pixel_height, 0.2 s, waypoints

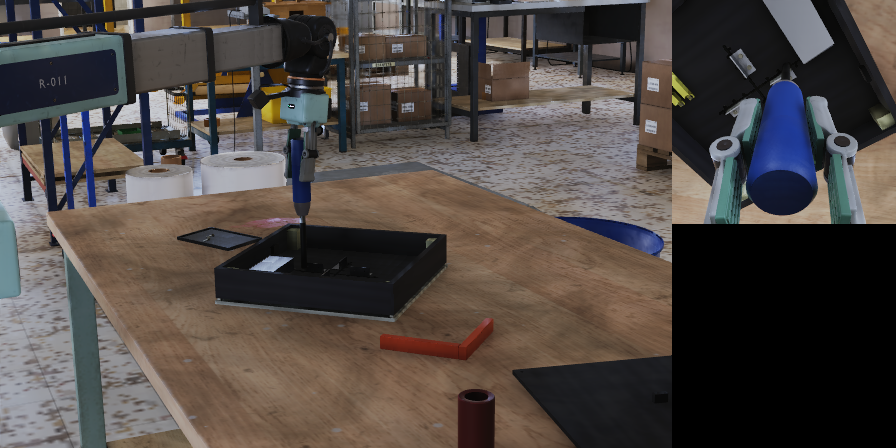R -71 382 1873, -10 99 -9, -60 1 80, 31. Base. Camera 583, -1 25 97, 100 2 0

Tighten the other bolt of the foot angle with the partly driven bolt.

R299164211500500500490
